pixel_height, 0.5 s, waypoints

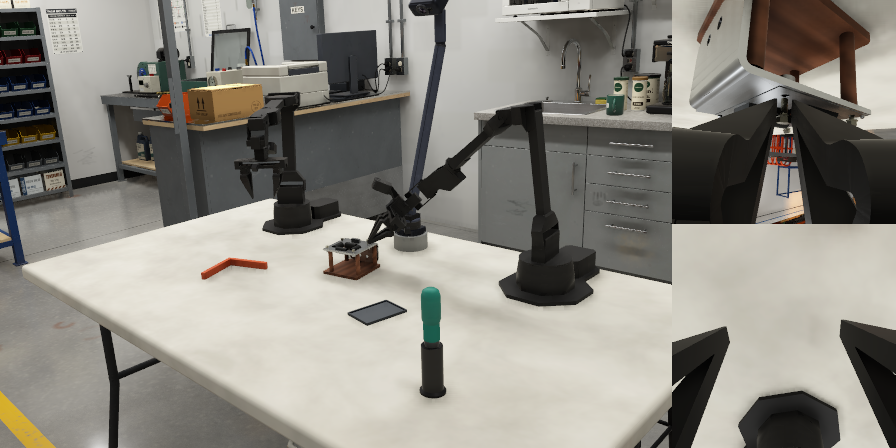R -238 442 1865, 0 100 -2, -99 0 16, 62. L 60 542 1690, -77 64 1, -1 1 -100, 8. Camera 632, -2 28 96, 100 6 0

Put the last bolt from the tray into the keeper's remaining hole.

R263193190500500500500 L369239087500500501492
